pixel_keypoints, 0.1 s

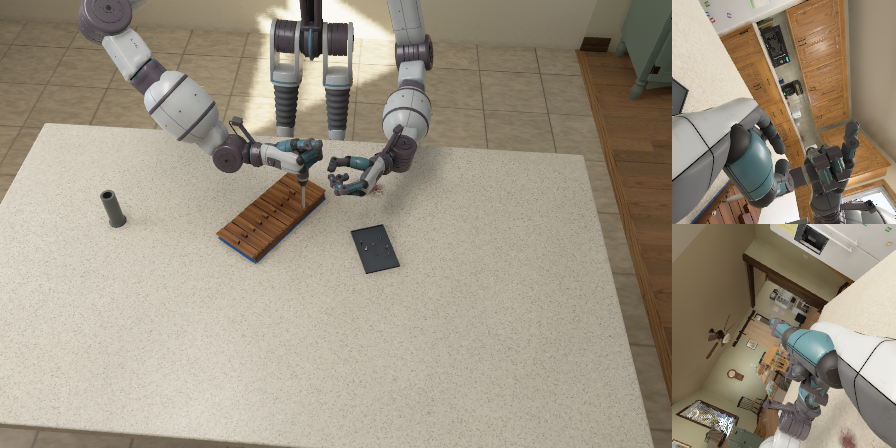R -27 -216 1621, 86 -45 25, 51 69 -52, 0, tips 87 116 98, 32 49 85, 7 46 77. L -23 -132 1649, -97 -8 -21, -5 -83 56, 1, tips 24 -43 133, 27 -74 136, 8 -54 92. Base. Camera 1376, 1 -63 -77

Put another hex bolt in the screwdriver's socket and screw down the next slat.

R448402499t497502500i500501496m500502497 L534430500490417501491430499t500500500i500501500m500500500 B500500500
